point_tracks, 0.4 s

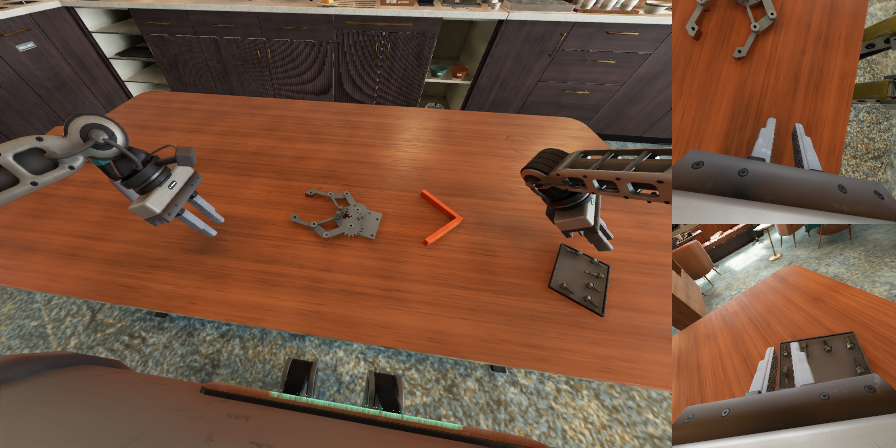R 558 34 468, 72 68 16, -56 70 -44, 20. L -255 2 463, 42 60 68, -14 78 -61, 24. Base. Head 8 52. Camera 1229, 0 -61 -79
0: (570.4, 199.5, 0.449)
1: (602.4, 232.4, 0.477)
2: (601.8, 246.5, 0.459)
10: (155.7, 181.6, 0.382)
11: (206.5, 232.4, 0.450)
12: (216.6, 215.6, 0.477)
base: (0.000, 0.000, 0.000)
head: (0.138, 0.909)

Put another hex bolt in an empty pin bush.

0: (565.7, 211.0, 0.474)
1: (600.7, 241.1, 0.496)
2: (598.9, 255.1, 0.480)
10: (155.6, 181.6, 0.382)
11: (206.4, 232.4, 0.450)
12: (216.5, 215.7, 0.477)
head: (0.138, 0.907)
